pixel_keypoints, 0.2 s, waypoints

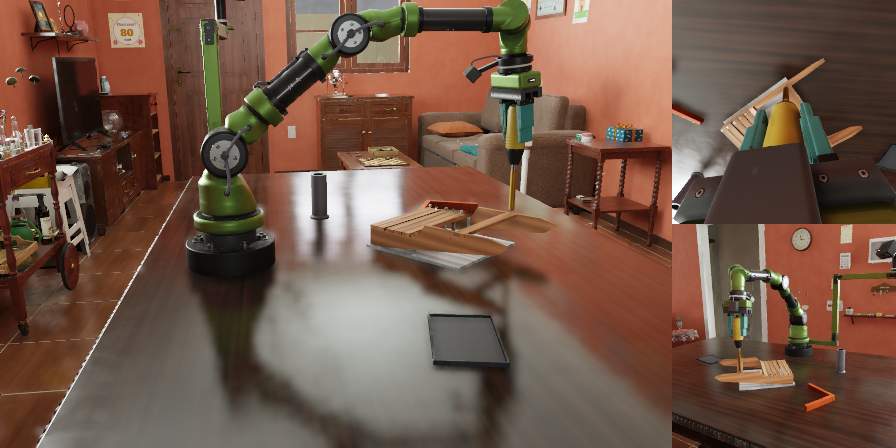R 360 -177 1190, 14 94 31, 36 25 -90, 37. Camera 382, -2 -96 -27

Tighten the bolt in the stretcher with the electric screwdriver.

R676273501672363497687367505
